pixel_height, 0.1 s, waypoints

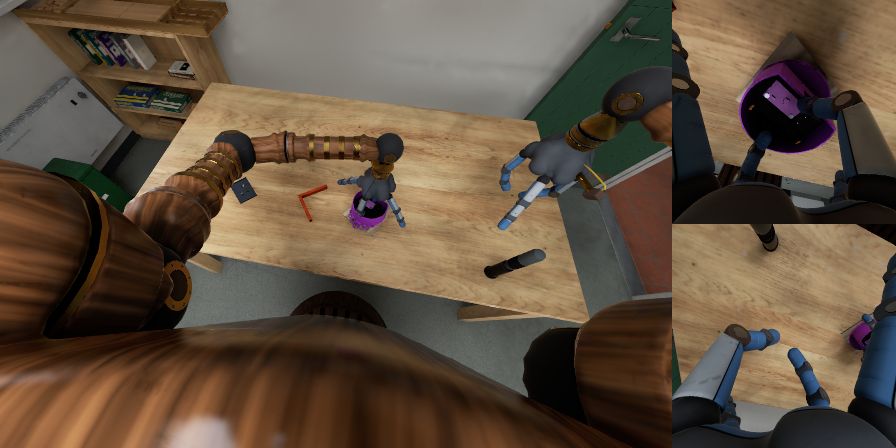R 507 531 356, -1 100 0, -81 -1 59, 24, tips 0 -22 179, 146 0 157, 0 22 179, -146 0 157. L 127 756 439, -6 100 -6, 63 9 77, 61, tips 0 39 179, 146 0 157, 0 -41 180, -146 0 157. Base. Camera 828, 0 90 43, 100 0 0

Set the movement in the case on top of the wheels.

R515189297499500499500t500500500i500500500m500500500r501500500 L369200102500499499503t500500500i499500501m500498501r500500500 B500500500
